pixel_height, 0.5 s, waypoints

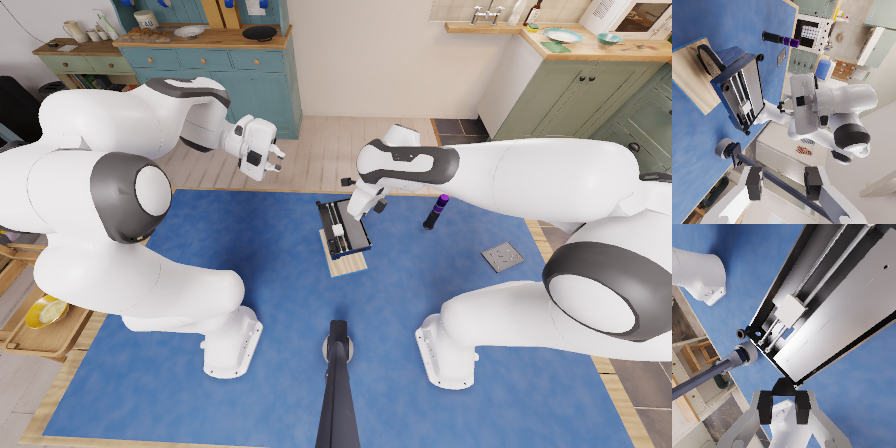R 81 617 447, -35 88 -32, 53 47 71, 19. L -183 522 586, 90 34 -28, 39 -91 15, 35. Camera 901, 0 83 55, 100 0 0

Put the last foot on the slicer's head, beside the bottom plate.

R370229263483503440495 L278161379
